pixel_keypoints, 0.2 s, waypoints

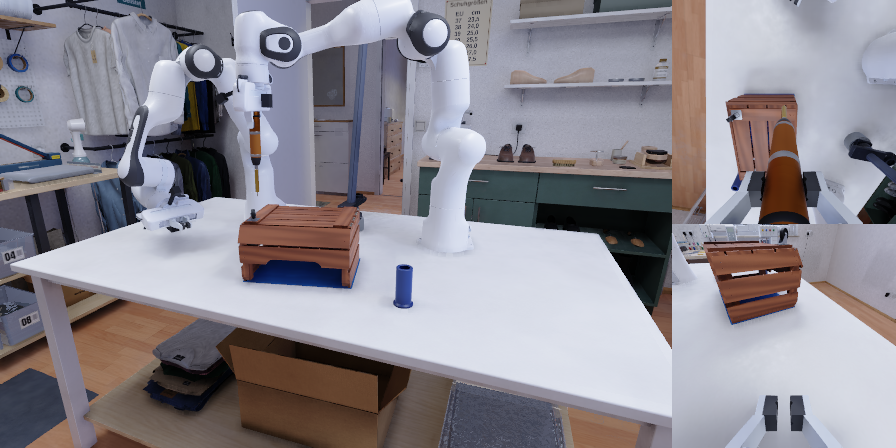R -492 5 1300, 73 50 -46, -63 23 -74, 10. L -234 -286 1139, -2 96 29, 17 -28 95, 31. Camera 468, -1 -96 -29

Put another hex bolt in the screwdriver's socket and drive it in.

R327457544339495541327498545 L447268487448337474447337500
